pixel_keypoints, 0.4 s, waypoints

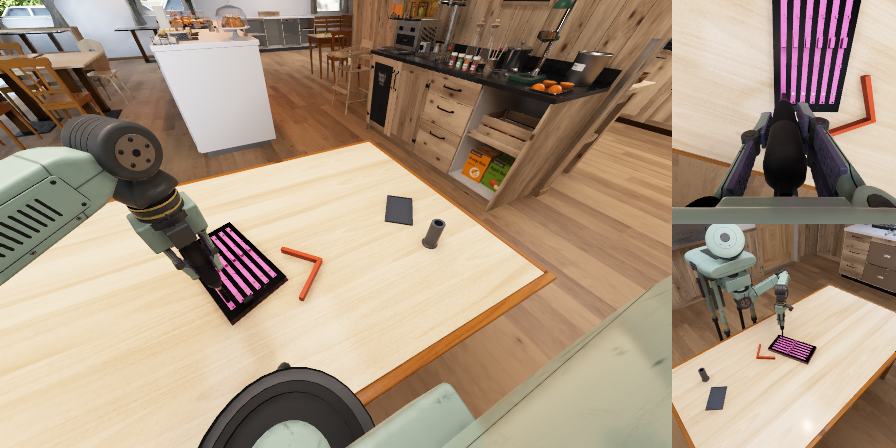R -266 81 446, 0 71 71, 68 -52 52, 31. Base. Head -26 45. Camera 551, 0 -71 -71

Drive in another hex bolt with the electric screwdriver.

R333497495359565515370556480 B500500500
